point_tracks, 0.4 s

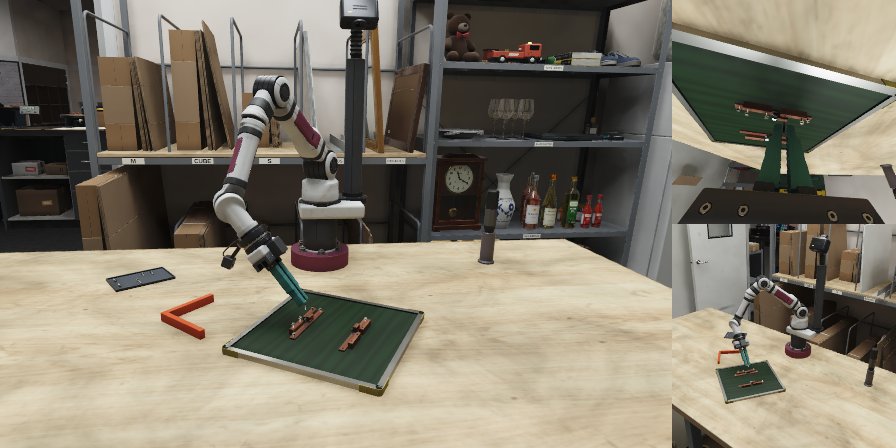R -74 156 948, 60 80 7, 23 -26 94, 6. Camera 1212, 2 -97 -25
0: (264.6, 252.1, 0.940)
1: (297.6, 300.1, 0.936)
2: (301.4, 295.0, 0.961)

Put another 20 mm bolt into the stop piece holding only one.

0: (265.2, 253.7, 0.942)
1: (298.6, 301.0, 0.940)
2: (301.5, 297.0, 0.959)
